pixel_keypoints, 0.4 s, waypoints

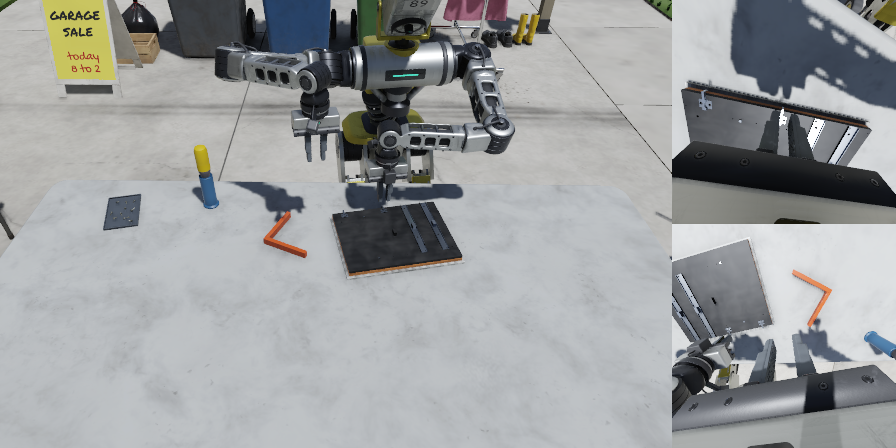R -51 -173 1275, -1 75 66, -98 12 -15, 24. L 140 -80 1474, -1 76 65, 98 -12 15, 13. Base. Camera 978, 0 -75 -66

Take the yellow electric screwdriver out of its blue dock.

R478333500488395500471398500 L549400494551451494543453494 B500500500
